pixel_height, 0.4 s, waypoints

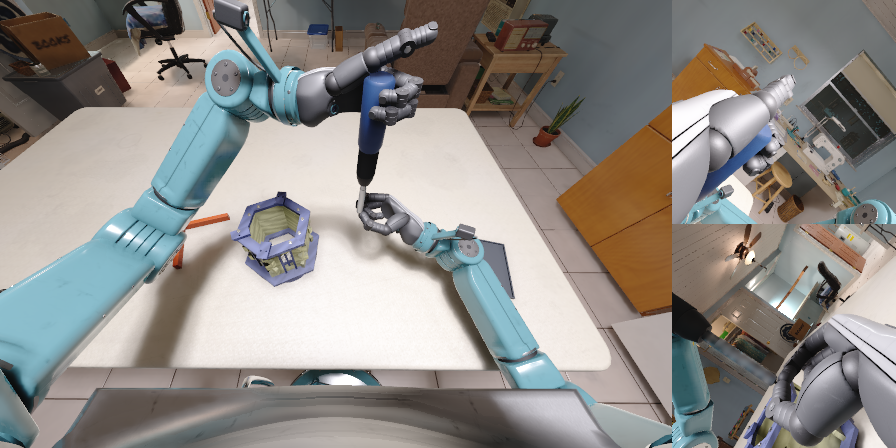R 38 348 266, -95 -19 -24, -24 -2 97, 0, tips 18 40 106, 19 53 107, 6 45 63. L 74 123 215, 57 -2 -82, -82 0 -57, 0, tips 66 -95 80, 22 -47 81, 5 -41 77. Base. Head 0 55. Camera 524, 0 82 57, 100 0 0

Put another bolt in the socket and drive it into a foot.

R355212177t500503499i501496498m500500500 L409117401500500500500t498499500i500500496m500499495
